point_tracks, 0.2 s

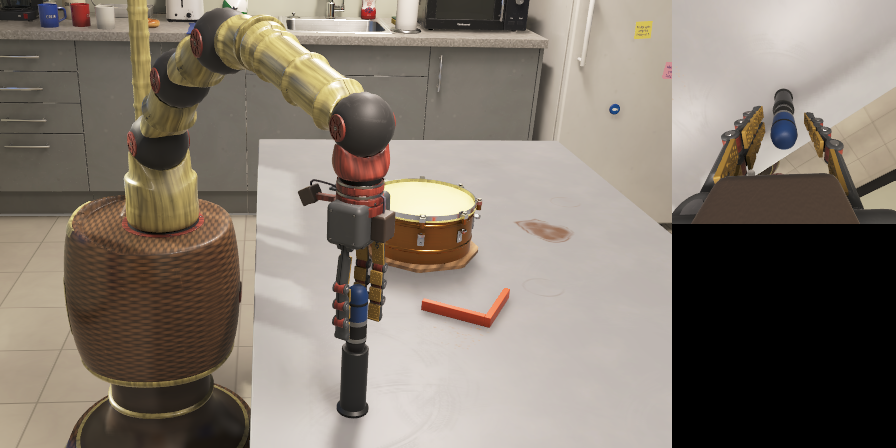R 27 129 1078, -2 92 38, -50 32 -80, 60. Base. Camera 694, 3 -92 -39
0: (357.3, 236.3, 1.032)
1: (367.6, 302.8, 1.110)
2: (340.3, 326.2, 1.046)
base: (0.000, 0.000, 0.000)

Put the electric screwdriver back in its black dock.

0: (358.1, 207.3, 1.016)
1: (368.5, 276.8, 1.094)
2: (340.9, 299.0, 1.029)
